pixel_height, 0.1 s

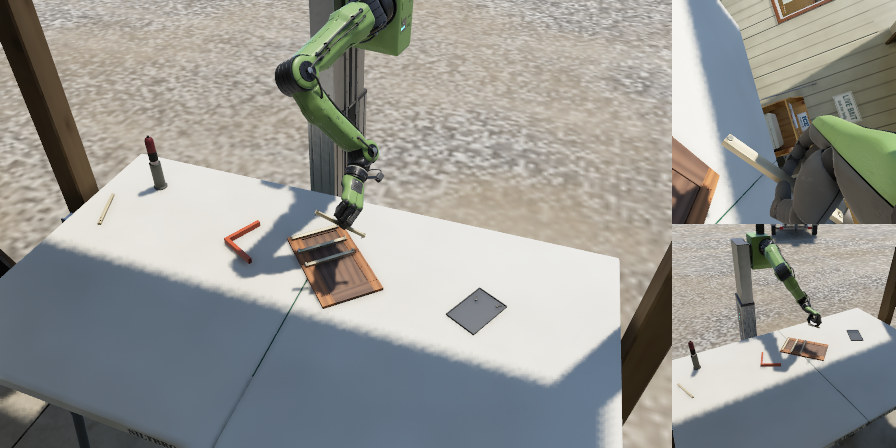R -2 1003 1164, -53 77 -34, 20 -28 -94, 1, tips 18 35 106, 19 56 108, 7 44 64, -10 42 57. Base. Camera 1197, -1 65 76, 100 1 0

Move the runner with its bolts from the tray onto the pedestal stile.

R337233168510496495499t501503499i501495497m500500500r500499501 B500500500
